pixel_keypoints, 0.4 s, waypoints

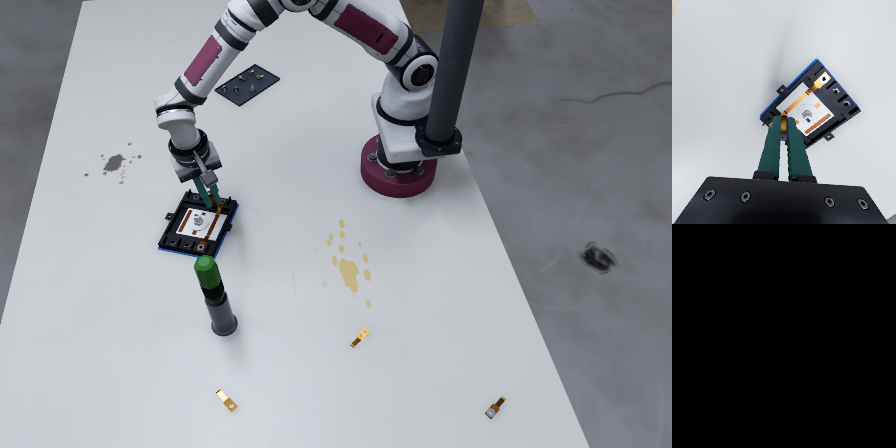R -249 -49 1094, 6 55 83, -90 40 -20, 8. Camera 1661, 1 -62 -78

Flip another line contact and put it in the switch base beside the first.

R349403516373459512363459519
